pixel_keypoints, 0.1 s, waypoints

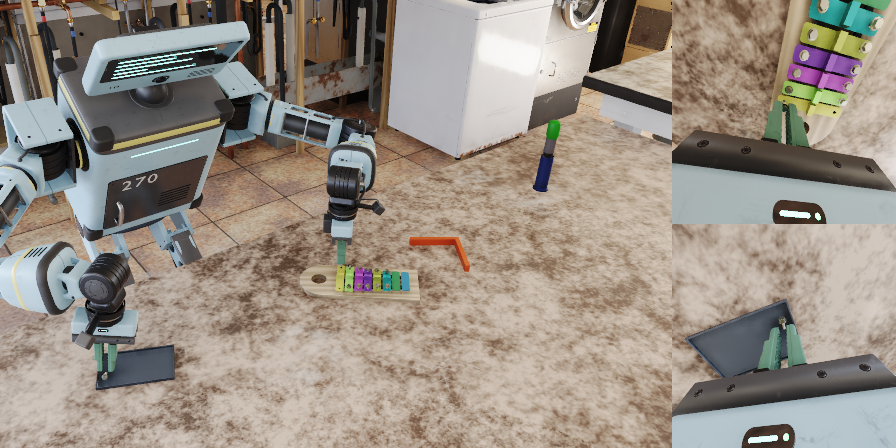R -449 273 1217, -18 85 50, -98 -9 -20, 10. L 13 81 1516, -3 85 53, -5 53 -85, 7. Base. Camera 915, 3 -85 -53

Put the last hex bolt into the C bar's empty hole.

R271637501281708502262707501 L506485500504552502504544498 B500499500
